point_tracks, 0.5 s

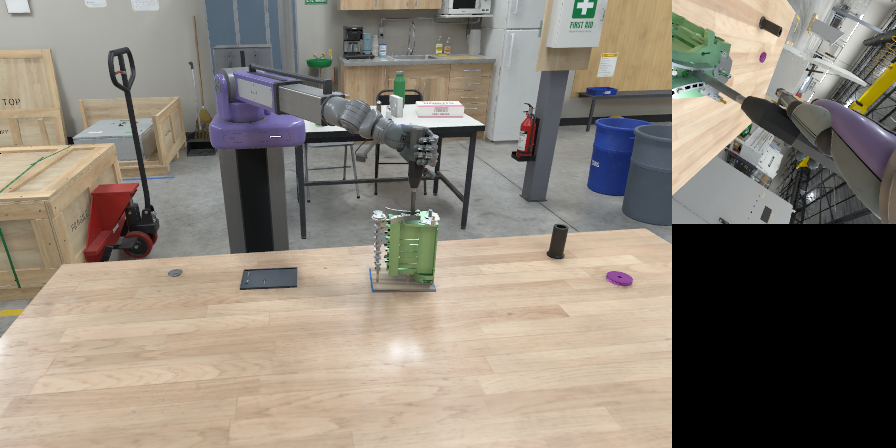R 209 -130 1077, 28 65 -71, 94 -5 33, 0, tips 65 96 79, 21 43 88, 5 33 81, -11 30 75, -28 39 72. Base. Camera 659, -1 -91 -42
0: (406.2, 138.4, 1.161)
1: (422.6, 166.0, 1.073)
2: (430.3, 165.9, 1.080)
3: (0.065, 0.096, 0.079)
4: (0.021, 0.043, 0.088)
5: (0.005, 0.033, 0.081)
6: (-0.011, 0.030, 0.075)
7: (-0.028, 0.039, 0.072)
base: (0.000, 0.000, 0.000)

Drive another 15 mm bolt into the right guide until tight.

0: (406.1, 139.2, 1.162)
1: (422.6, 166.7, 1.074)
2: (430.3, 166.6, 1.081)
3: (0.064, 0.096, 0.080)
4: (0.021, 0.041, 0.083)
5: (0.006, 0.033, 0.075)
6: (-0.011, 0.030, 0.072)
7: (-0.028, 0.038, 0.070)
